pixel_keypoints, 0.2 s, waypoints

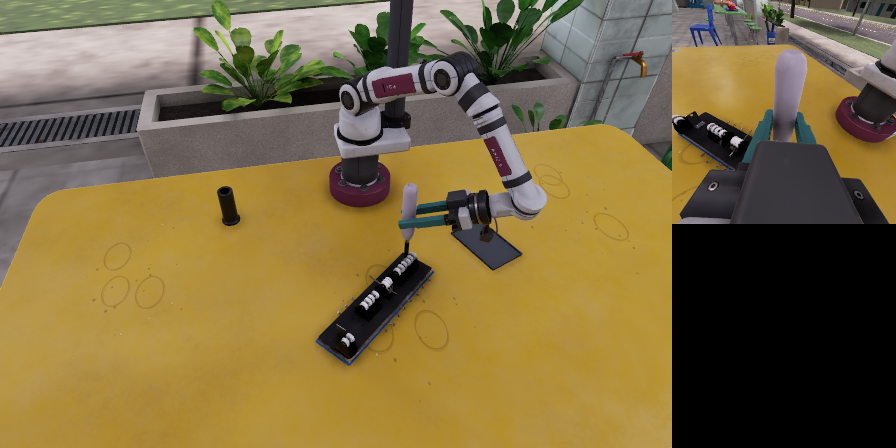R 150 -13 1037, -89 12 43, 25 -66 71, 30. Camera 860, -2 -73 -68

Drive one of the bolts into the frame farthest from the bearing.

R625479499568495509569486489
